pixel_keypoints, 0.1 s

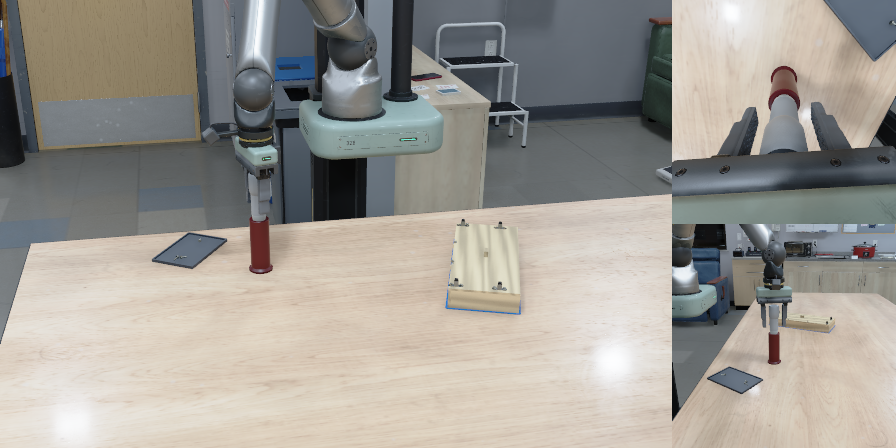R -152 -43 1694, 0 92 39, -43 -36 83, 56. Base. Camera 771, 0 -92 -39

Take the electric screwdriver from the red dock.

R419378500424471510418461490 B500500500
